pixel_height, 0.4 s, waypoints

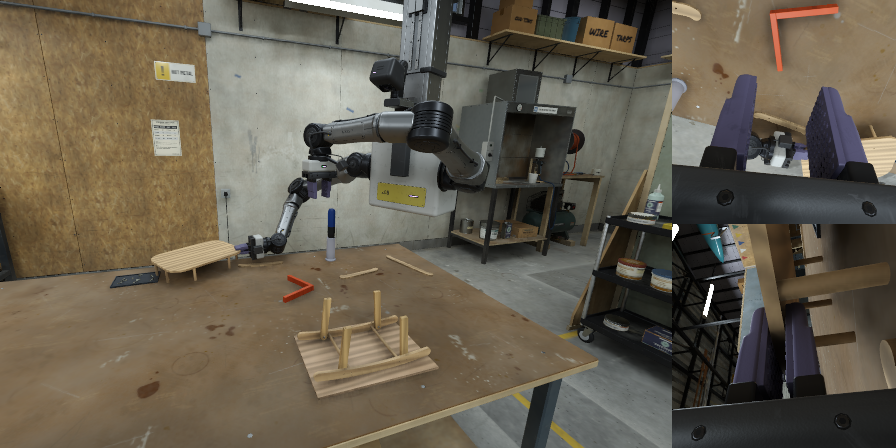R -400 451 1259, -89 4 -46, 3 100 2, 7. L -48 158 976, 1 100 0, -84 1 -54, 36. Base. Camera 519, 1 25 97, 100 -3 0

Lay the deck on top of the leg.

R246248065500496499493 L319193360500500500500
